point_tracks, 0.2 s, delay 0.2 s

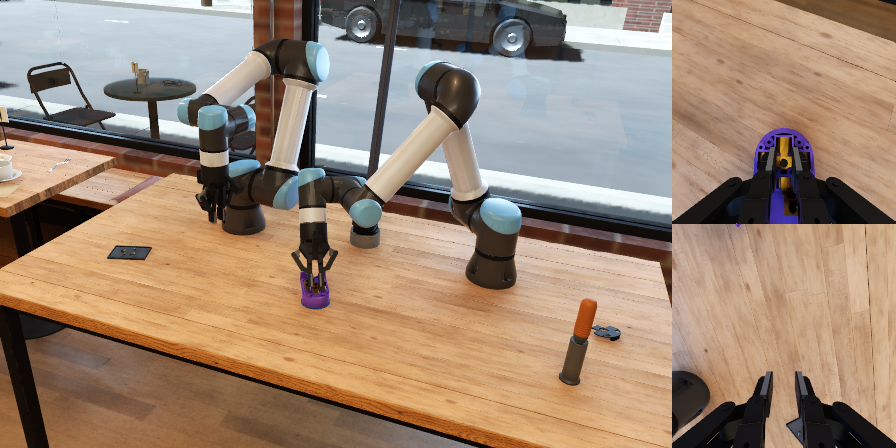R -334 -30 1663, -5 90 43, -55 33 -76, 24. L -55 146 1618, 5 100 -7, -99 4 -14, 16. Camera 1664, 4 -90 -43
0: (214.0, 171.9, 1.611)
1: (221.3, 209.7, 1.680)
2: (210.1, 214.8, 1.646)
10: (312.7, 232.8, 1.626)
11: (308.1, 277.1, 1.615)
12: (321.2, 276.5, 1.620)

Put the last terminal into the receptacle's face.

0: (214.0, 171.9, 1.611)
1: (221.3, 209.7, 1.679)
2: (210.1, 214.8, 1.646)
10: (312.7, 233.5, 1.627)
11: (305.4, 277.9, 1.615)
12: (324.0, 276.9, 1.622)
